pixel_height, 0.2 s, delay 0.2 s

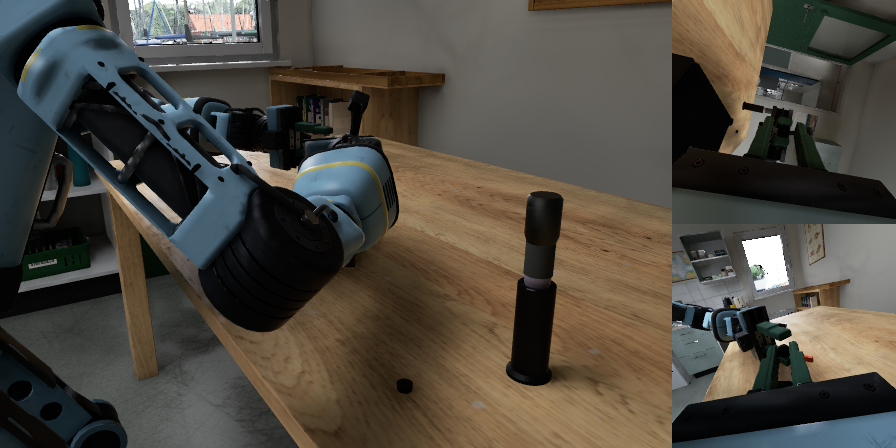R -18 170 950, -23 0 97, 97 0 23, 16. L -23 171 973, 75 0 -66, 0 -100 0, 30. Base. Camera 356, -1 31 95, 100 2 0

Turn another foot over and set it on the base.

R327143186500500500484 L323142185500500500470 B500500500
